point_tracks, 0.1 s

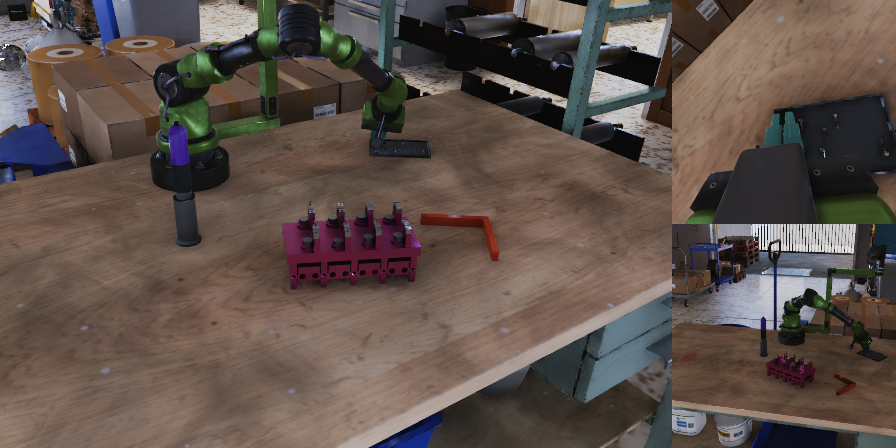R 100 -215 1614, -10 35 93, 99 11 7, 6. Camera 631, 2 -87 -49
0: (383.8, 111.5, 1.502)
1: (370.4, 135.4, 1.613)
2: (380.8, 136.7, 1.615)

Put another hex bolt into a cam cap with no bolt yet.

0: (384.0, 108.8, 1.499)
1: (371.7, 133.3, 1.610)
2: (379.7, 134.2, 1.612)
